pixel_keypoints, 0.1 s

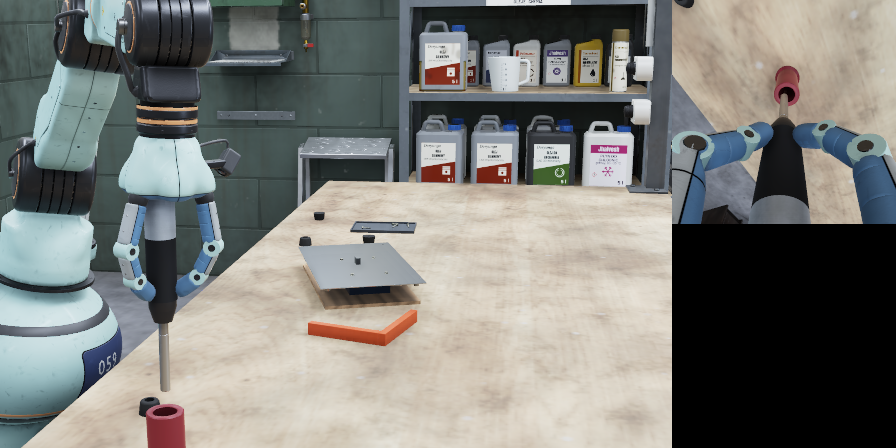R -171 59 960, -4 98 19, 41 19 -89, 23, tips 0 -18 145, 14 9 145, -22 11 146. Base. Camera 1244, -1 -98 -21

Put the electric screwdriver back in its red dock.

R325410494323581486330591499t499524486i467486475m536480472 B500500500
